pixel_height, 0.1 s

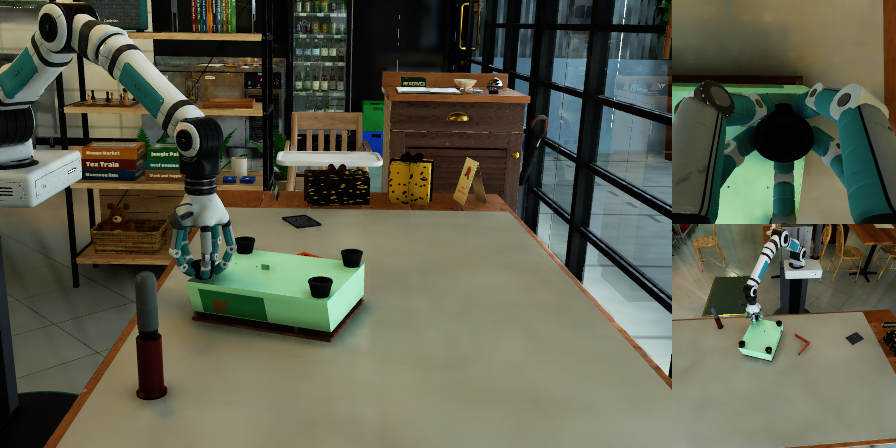R -250 461 1337, -1 100 0, -31 0 95, 35, tips 0 -26 146, 24 -8 146, 15 20 146, -15 21 146, -24 -8 146. Base. Camera 573, 0 27 96, 100 -2 0

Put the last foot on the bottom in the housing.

R202268108500500500486t500512494i484504492m491487492r511486492l516504492 B500500500
